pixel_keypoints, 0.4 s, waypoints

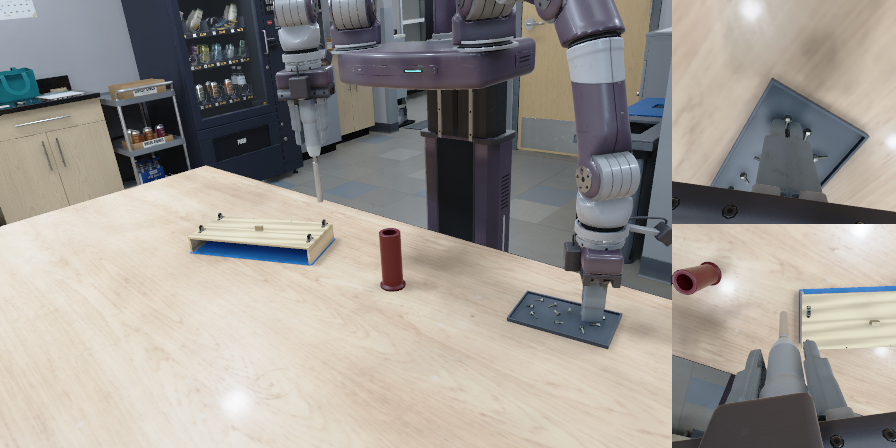R -44 -163 949, 11 91 39, -97 0 26, 35. L 398 138 789, 10 91 39, -30 40 -87, 2. Base. Camera 487, -10 -92 -39

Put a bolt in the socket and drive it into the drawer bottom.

R438269551462360535454364530 L750469482743581487741573482 B500500500
